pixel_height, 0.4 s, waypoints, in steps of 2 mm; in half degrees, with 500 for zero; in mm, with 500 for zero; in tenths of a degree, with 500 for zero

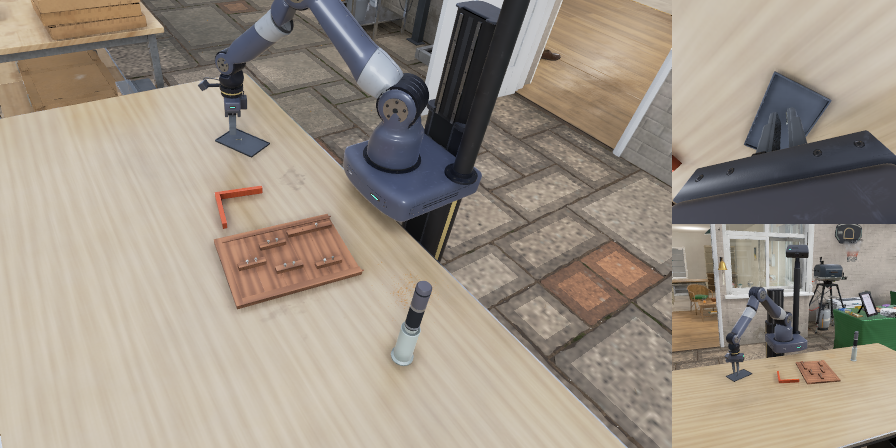R -259 837 1317, -3 100 -4, -20 3 98, 13. Base. Camera 1641, 6 68 73, 100 -8 0

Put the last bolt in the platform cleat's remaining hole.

R235130399480500533500 B500500500
